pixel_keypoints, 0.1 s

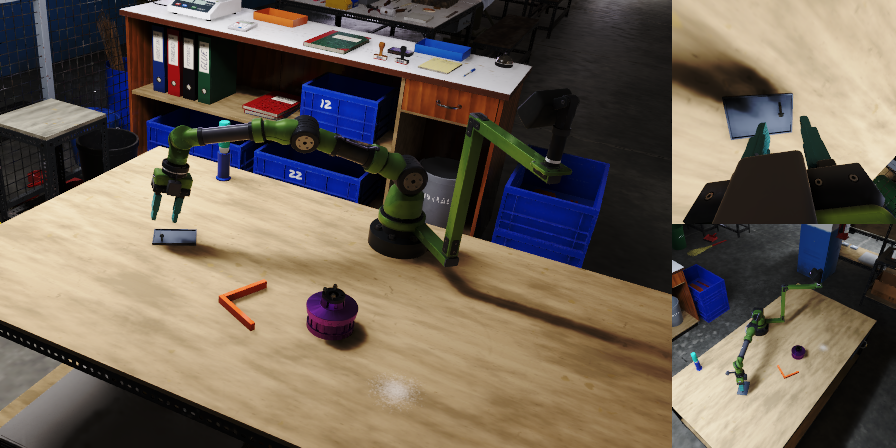R -454 -23 1793, -29 88 36, -89 -12 -43, 44. Camera 948, 10 -87 -47

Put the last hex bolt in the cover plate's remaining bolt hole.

R333433506338495507314491510
